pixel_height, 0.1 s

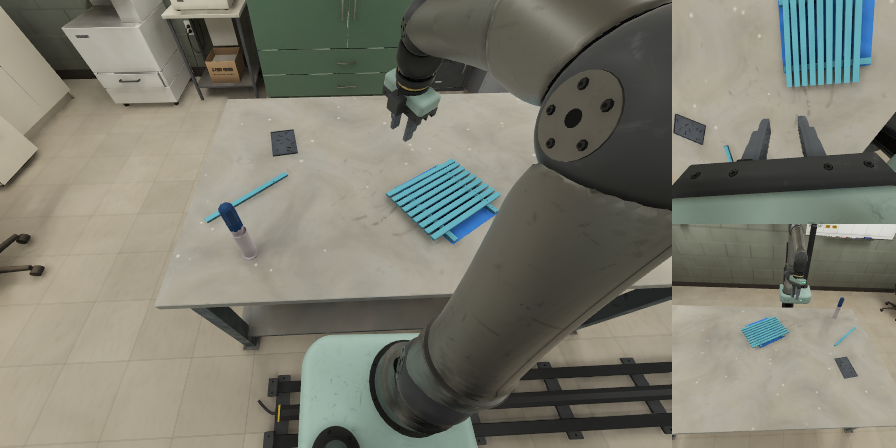R 152 368 526, 6 97 23, 56 16 -81, 34. Base. Camera 670, 0 82 57, 100 0 0

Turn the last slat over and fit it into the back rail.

R377129303500499497500
